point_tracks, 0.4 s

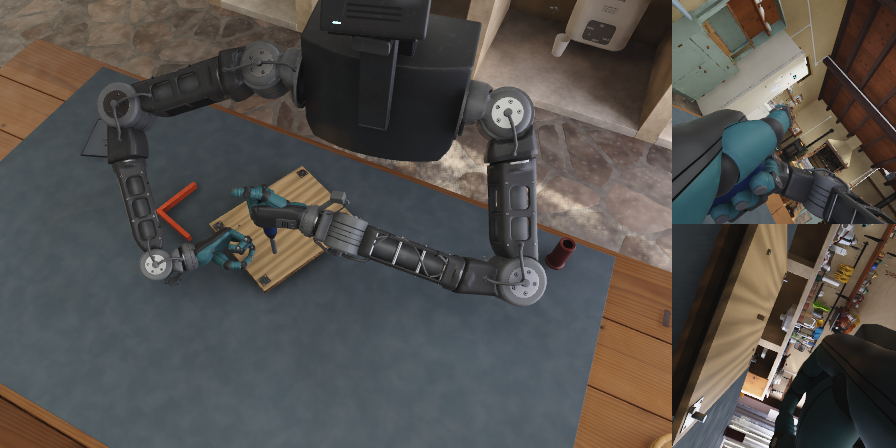R -191 79 1219, 93 35 6, 28 -83 47, 0, tips 18 39 106, 19 51 108, 7 44 67, -10 41 60. L -171 -91 1041, -53 -74 41, 84 -42 33, 0, tips 55 -100 78, 22 -33 65, 5 -33 68, -11 -30 65. Base. Camera 1172, 0 -54 -84
0: (205.8, 238.6, 1.212)
1: (252.6, 260.0, 1.214)
2: (255.6, 252.6, 1.224)
3: (0.018, 0.039, 0.106)
4: (0.019, 0.051, 0.108)
5: (0.007, 0.044, 0.067)
6: (-0.010, 0.041, 0.060)
10: (279.2, 222.3, 0.993)
11: (254.7, 176.1, 1.045)
12: (245.8, 180.0, 1.038)
13: (0.055, -0.100, 0.078)
14: (0.022, -0.033, 0.065)
15: (0.005, -0.033, 0.068)
16: (-0.011, -0.030, 0.065)
base: (0.000, 0.000, 0.000)

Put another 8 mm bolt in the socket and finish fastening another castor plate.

0: (220.1, 242.3, 1.187)
1: (268.1, 263.2, 1.185)
2: (271.0, 255.8, 1.195)
3: (0.018, 0.041, 0.105)
4: (0.020, 0.049, 0.106)
10: (279.1, 222.3, 0.992)
11: (254.6, 176.2, 1.044)
12: (245.7, 180.1, 1.038)
14: (0.022, -0.035, 0.062)
15: (0.005, -0.037, 0.063)
16: (-0.011, -0.033, 0.061)
